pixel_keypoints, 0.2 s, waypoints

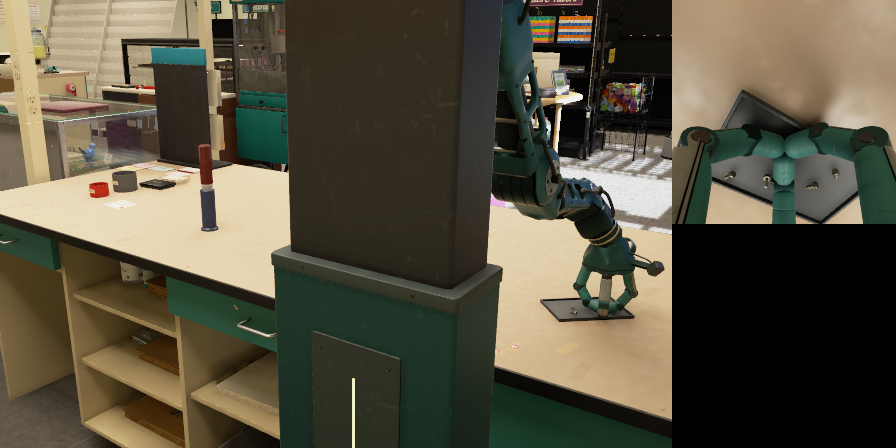R 514 174 1305, 1 96 28, -99 5 -13, 2, tips 0 -8 136, 8 5 135, -8 5 136. Base. Camera 543, -1 -96 -28

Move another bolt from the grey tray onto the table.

R771530490765616494757616496t500503498i496497497m504499497 B500500500
